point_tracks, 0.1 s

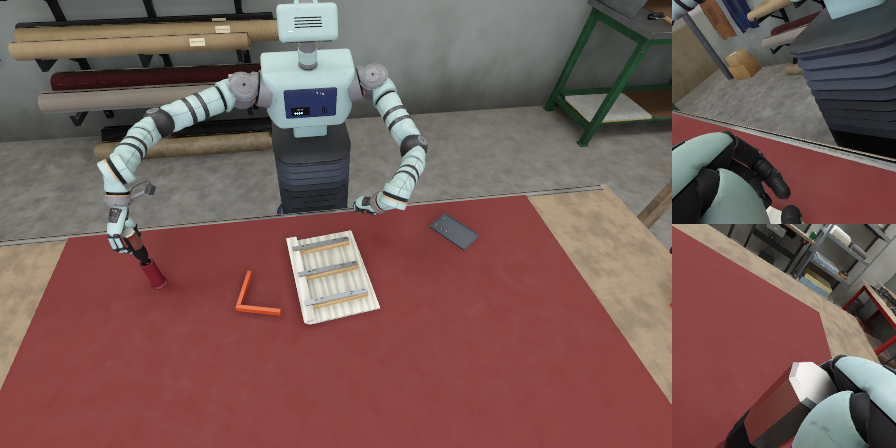R -553 57 994, 14 69 71, -29 72 -63, 24, tips 13 20 104, 18 59 105, 4 54 104. L 98 -37 1210, 9 45 89, 93 28 -24, 2, tips 14 -29 90, 15 -50 92, 6 -37 62. Base. Camera 981, 1 -66 -75
0: (106.5, 212.8, 0.909)
1: (137.5, 237.8, 1.008)
2: (127.1, 250.0, 0.981)
3: (0.013, 0.020, 0.104)
4: (0.018, 0.059, 0.105)
5: (0.004, 0.054, 0.104)
10: (363.6, 193.1, 1.103)
11: (367.6, 212.8, 1.207)
12: (361.2, 211.0, 1.213)
13: (0.014, -0.029, 0.090)
14: (0.015, -0.050, 0.092)
15: (0.006, -0.037, 0.062)
base: (0.000, 0.000, 0.000)

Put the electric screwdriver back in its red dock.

0: (106.5, 212.4, 0.909)
1: (135.8, 239.6, 1.004)
2: (128.9, 247.5, 0.985)
3: (0.015, 0.041, 0.098)
4: (0.017, 0.042, 0.099)
5: (0.004, 0.049, 0.103)
10: (363.6, 192.9, 1.104)
11: (367.6, 212.7, 1.208)
12: (361.3, 210.9, 1.213)
13: (0.015, -0.029, 0.090)
14: (0.016, -0.050, 0.091)
